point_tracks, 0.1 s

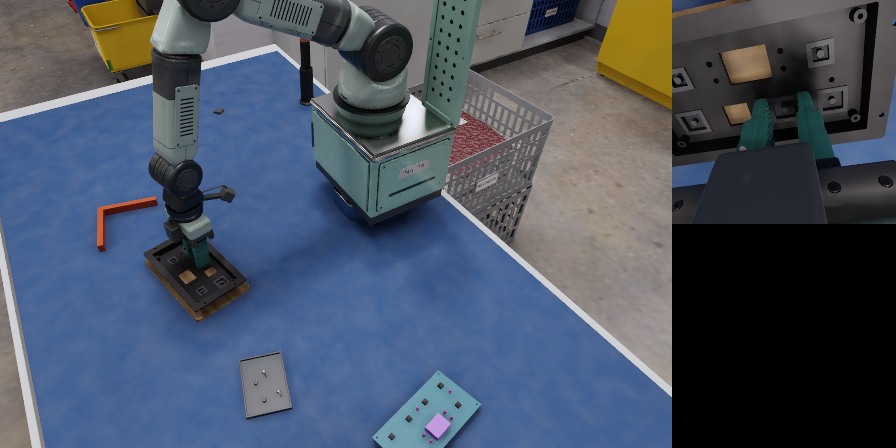R -290 67 1114, 0 72 69, -68 -51 53, 25. Camera 1602, 0 -72 -69
0: (186.0, 212.7, 1.031)
1: (203.1, 260.6, 1.102)
2: (191.7, 249.2, 1.126)

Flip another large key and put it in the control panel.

0: (186.0, 212.7, 1.031)
1: (204.9, 262.4, 1.098)
2: (189.9, 247.4, 1.129)
